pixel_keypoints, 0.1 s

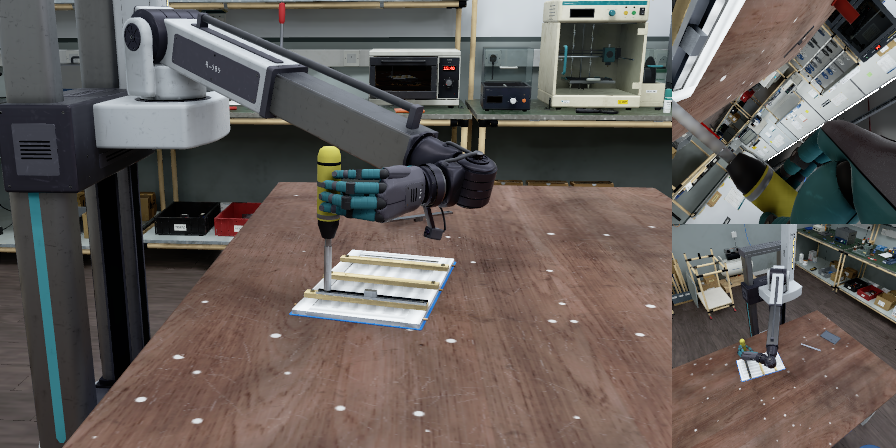R -7 -35 1071, -99 -8 15, -17 30 -94, 28, tips 15 22 122, 21 65 123, 5 65 123, -13 65 120, -27 61 108. Base. Camera 1165, 0 -97 -26

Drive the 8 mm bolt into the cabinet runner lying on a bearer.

R576470500496457493492466506t500527491i499486497m499492497r500497499l500499500 B500500500
